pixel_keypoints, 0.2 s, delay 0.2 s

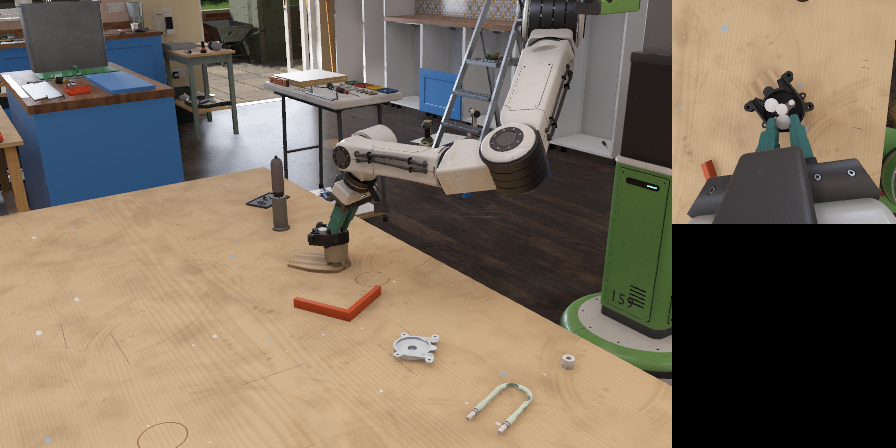R 6 1 1505, -32 71 63, 68 -29 67, 19. Base. Camera 645, -4 -93 -36

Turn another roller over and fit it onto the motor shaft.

R520440500497504502507497499
